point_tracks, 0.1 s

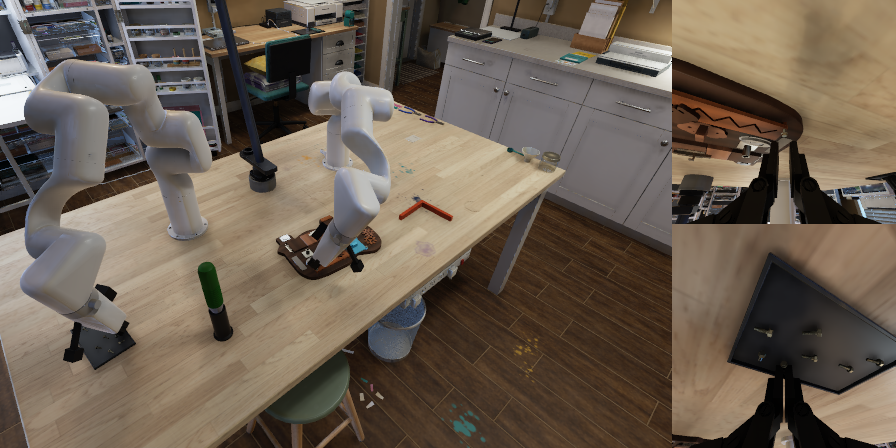R -531 248 935, 4 56 83, -97 -17 17, 2. L -53 101 1083, -46 55 70, -41 57 -72, 11. Camera 826, 2 -78 -63
0: (87.4, 306.5, 0.835)
1: (119.9, 326.2, 0.933)
2: (112.0, 324.3, 0.937)
10: (335.6, 236.4, 0.999)
11: (313.5, 262.5, 1.071)
12: (318.5, 255.5, 1.094)

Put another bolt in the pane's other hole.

0: (87.7, 301.7, 0.831)
1: (119.9, 322.1, 0.929)
2: (112.4, 320.5, 0.932)
10: (335.2, 231.7, 0.996)
11: (312.4, 259.2, 1.064)
12: (316.8, 252.1, 1.087)
